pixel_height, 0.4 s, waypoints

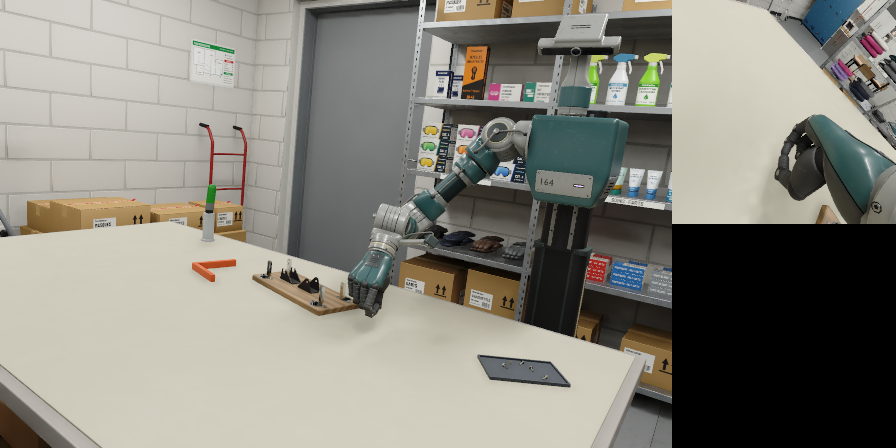R 111 383 1055, -1 100 0, -44 0 -90, 0, tips 18 40 106, 20 53 107, 6 45 64, -10 43 57, -22 41 52. Base. Camera 420, 2 18 98, 100 -9 0

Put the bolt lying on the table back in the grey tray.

R408326037500463500500t500503498i500497498m500500500r500500500l501499501 B500500500
